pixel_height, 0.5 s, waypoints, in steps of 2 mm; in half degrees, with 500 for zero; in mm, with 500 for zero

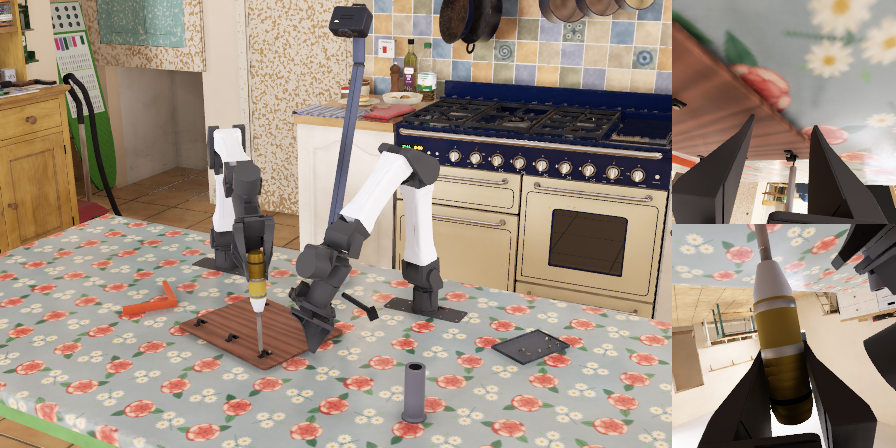R -169 642 1578, 21 48 -85, 97 -1 24, 36. L -56 818 1621, -51 86 -2, 8 2 -100, 55. Camera 1600, 0 32 95, 100 1 0

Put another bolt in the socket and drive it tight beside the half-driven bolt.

R256277476501500500490 L313341391500500500500
